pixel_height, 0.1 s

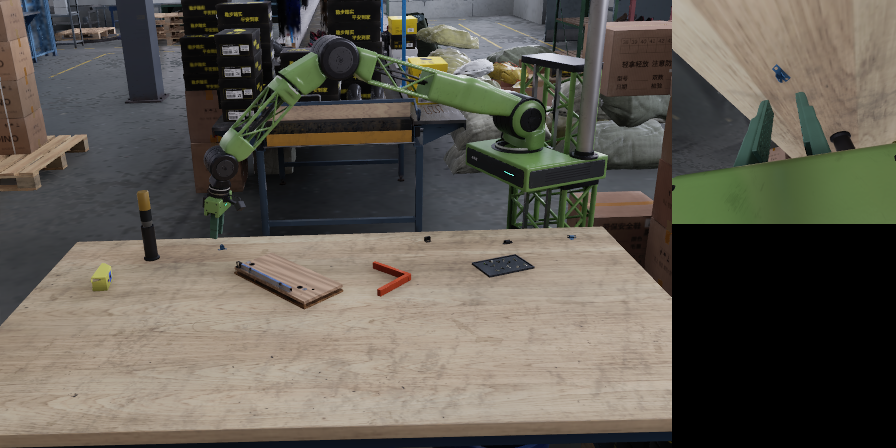R -402 801 1970, -16 99 4, -21 1 -98, 30. Base. Camera 845, -1 37 93, 100 3 0

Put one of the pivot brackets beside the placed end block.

R215237036500499500500 B500500500
